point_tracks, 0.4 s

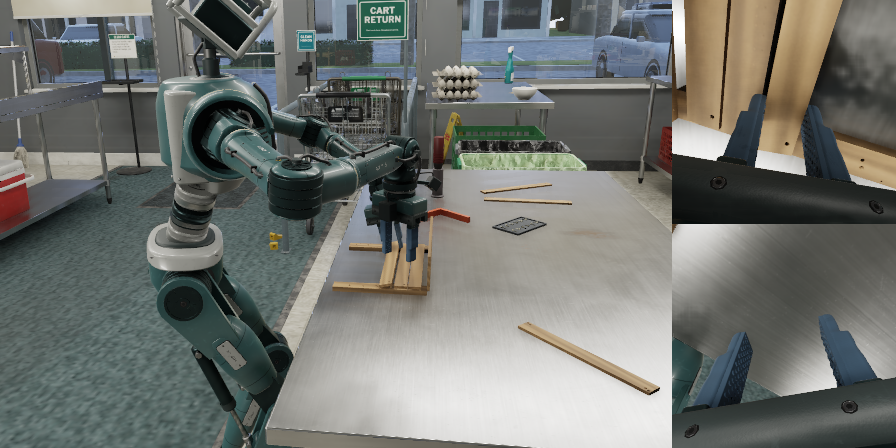R 130 56 1272, 2 95 32, 67 22 -71, 56. L 160 57 1723, 23 93 28, -96 17 23, 30. Base. Camera 631, -2 -95 -32
0: (398.4, 194.3, 1.233)
1: (384.4, 245.6, 1.299)
2: (411.8, 255.0, 1.245)
10: (383.1, 203.1, 1.689)
11: (383.5, 245.0, 1.728)
12: (401.0, 242.0, 1.717)
base: (0.000, 0.000, 0.000)

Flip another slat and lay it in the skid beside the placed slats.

10: (383.0, 203.9, 1.689)
11: (380.8, 246.2, 1.730)
12: (403.5, 242.4, 1.715)
